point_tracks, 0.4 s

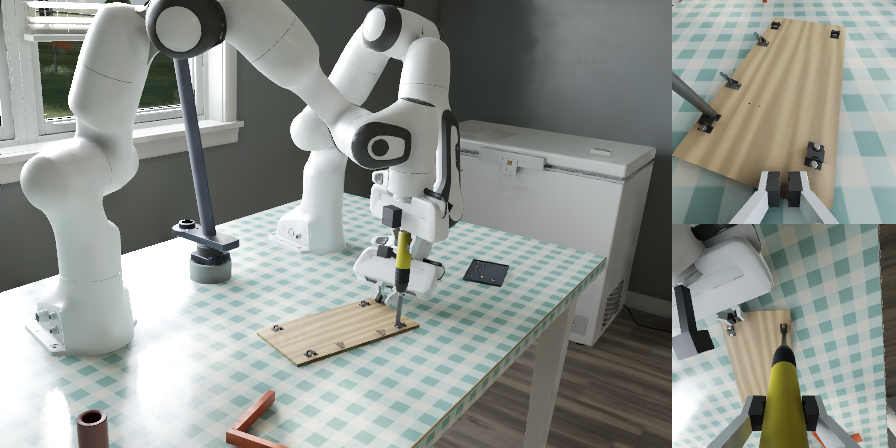R 139 39 1315, -5 95 32, 56 29 -78, 29. L 105 166 1468, -49 77 -41, -81 -22 55, 6. Camera 635, 5 -95 -31
0: (409.7, 184.7, 1.277)
1: (396.7, 238.9, 1.335)
2: (412.6, 246.7, 1.296)
10: (405.8, 254.9, 1.517)
11: (377.0, 295.9, 1.475)
12: (387.0, 299.2, 1.461)

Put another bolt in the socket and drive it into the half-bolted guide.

0: (408.6, 187.8, 1.279)
1: (400.4, 244.0, 1.325)
2: (406.8, 247.2, 1.309)
10: (405.1, 256.7, 1.519)
11: (376.0, 297.6, 1.478)
12: (386.6, 301.2, 1.463)
